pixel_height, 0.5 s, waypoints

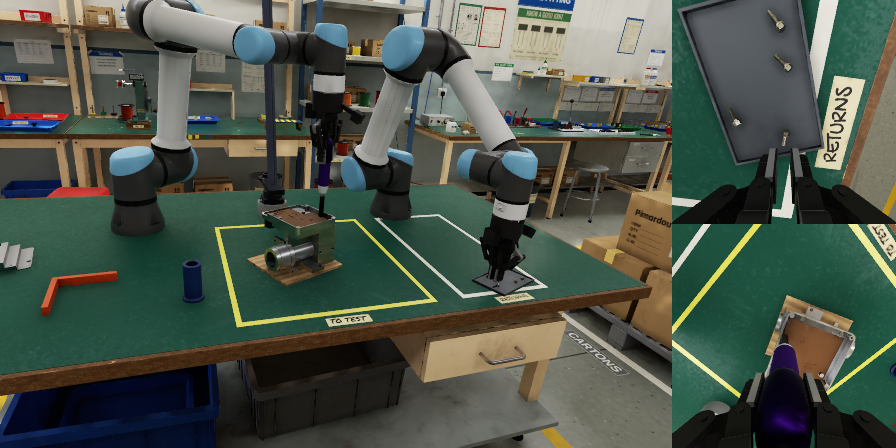R -10 248 1128, 1 100 1, -44 1 -90, 34. L 436 494 1012, 0 100 0, 45 0 -89, 11. Camera 544, 2 36 93, 100 -7 0

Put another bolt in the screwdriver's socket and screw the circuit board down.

R324154291500500500490 L495270051500498500500
